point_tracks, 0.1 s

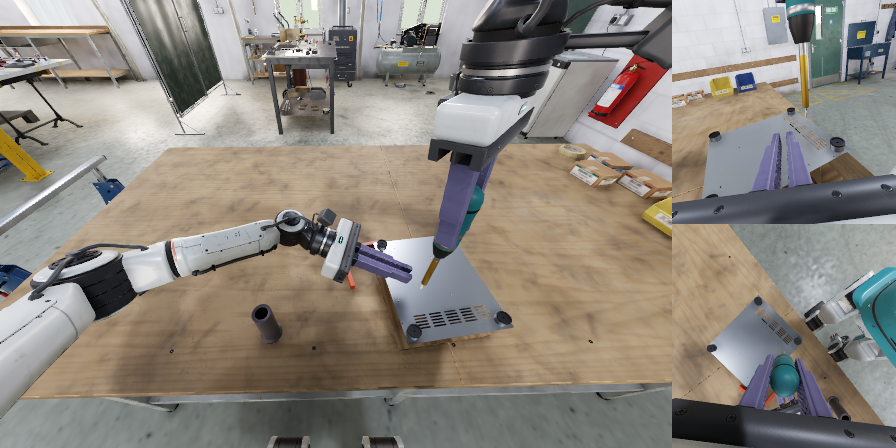R 160 6 304, 11 76 64, -71 51 -49, 33. L 144 104 471, 93 37 2, -26 68 -69, 9. Base. Head 0 45. Camera 542, 0 -71 -71
0: (480.3, 138.9, 0.227)
1: (461.8, 218.0, 0.316)
2: (444.0, 238.2, 0.291)
10: (350.6, 251.3, 0.469)
11: (403.2, 278.2, 0.461)
12: (403.8, 266.5, 0.481)
base: (0.000, 0.000, 0.000)
head: (0.000, 0.787)

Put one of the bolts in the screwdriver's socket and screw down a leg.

0: (483.3, 166.5, 0.223)
1: (458.3, 245.6, 0.304)
2: (451.4, 254.2, 0.294)
10: (359.1, 246.7, 0.463)
11: (407.4, 277.5, 0.469)
12: (407.8, 265.9, 0.489)
